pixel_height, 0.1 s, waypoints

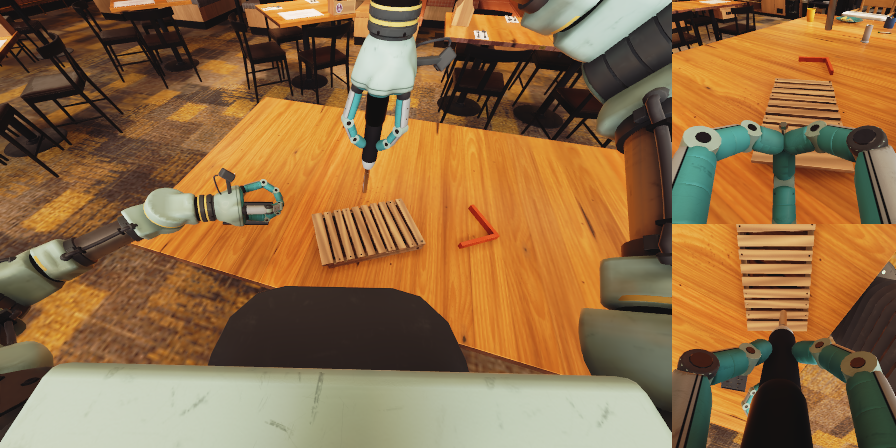R 68 236 359, 0 100 2, -29 1 -96, 22, tips 0 -20 146, 14 8 146, -19 11 146. L -130 416 366, 92 24 31, 39 -50 -77, 0, tips 0 7 132, 7 -4 133, -7 -4 133. Base. Camera 596, 0 81 59, 100 0 0

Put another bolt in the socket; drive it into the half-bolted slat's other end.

R349133368500494501485t498523488i481488488m525483483 L288198188506504486500t500497498i496503496m504503496 B500500500
